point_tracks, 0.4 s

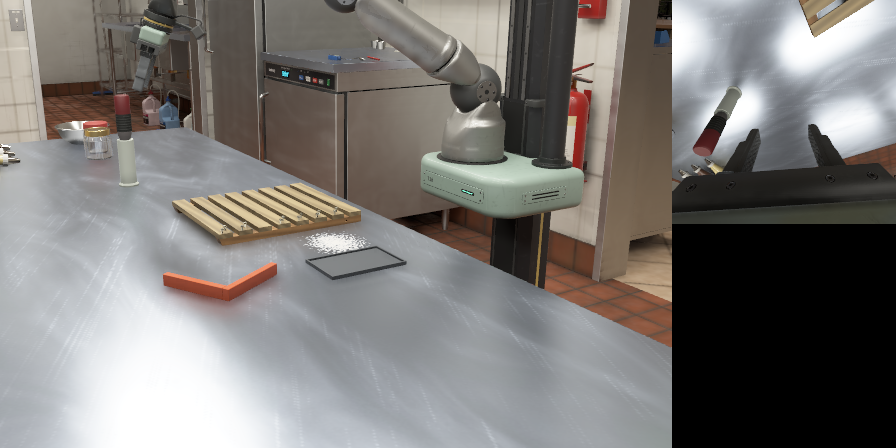R -418 -303 1607, -34 90 26, 8 30 -95, 60. Base. Camera 455, 0 -95 -30
0: (155.9, 27.8, 1.576)
1: (143.5, 79.9, 1.645)
2: (137.2, 84.4, 1.569)
base: (0.000, 0.000, 0.000)

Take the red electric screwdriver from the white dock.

0: (155.8, 28.0, 1.576)
1: (143.3, 80.1, 1.645)
2: (137.1, 84.6, 1.569)
base: (0.003, -0.110, -0.002)
